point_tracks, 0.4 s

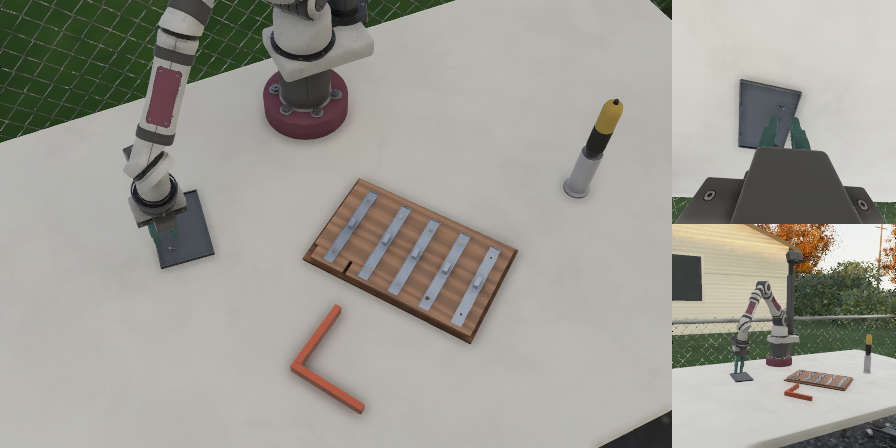R -294 19 1221, -12 42 90, -90 34 -28, 18. Camera 1071, 0 -56 -83
0: (156.8, 202.9, 1.113)
1: (174.5, 230.1, 1.226)
2: (153.3, 237.8, 1.215)

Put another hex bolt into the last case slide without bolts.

0: (183.9, 213.3, 1.126)
1: (174.0, 224.8, 1.238)
2: (158.0, 238.3, 1.220)
